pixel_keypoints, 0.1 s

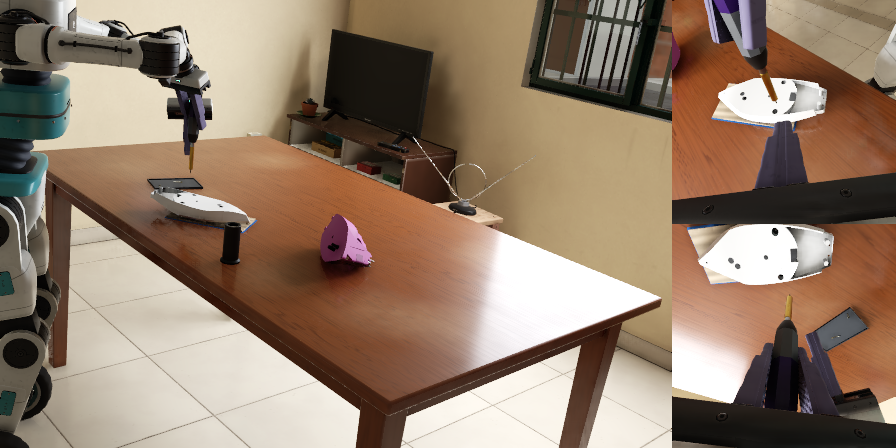R -382 -276 2169, 10 73 68, -88 -25 40, 29. L -421 -212 2264, 5 89 -45, -99 0 -11, 0. Base. Camera 726, 12 -94 -32

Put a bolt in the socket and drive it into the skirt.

R350293500365350501354345499 L364336499349387501359389499 B500500500
